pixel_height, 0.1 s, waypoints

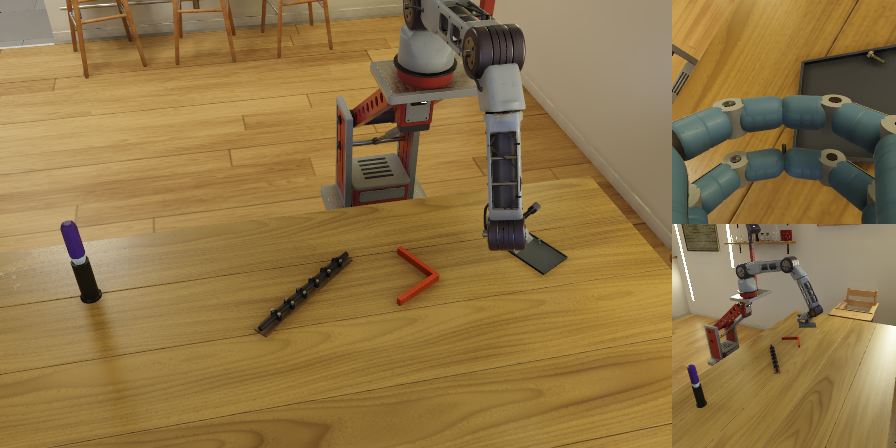R 436 1066 1252, 27 59 76, 66 46 -59, 0, tips 18 -6 129, 18 5 129, -18 6 130, -18 -7 130. Base. Camera 1125, 0 64 76, 100 -1 0

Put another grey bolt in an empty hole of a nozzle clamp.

R498229062504524520500t500509494i500485490m500483488r500516488 B500501500
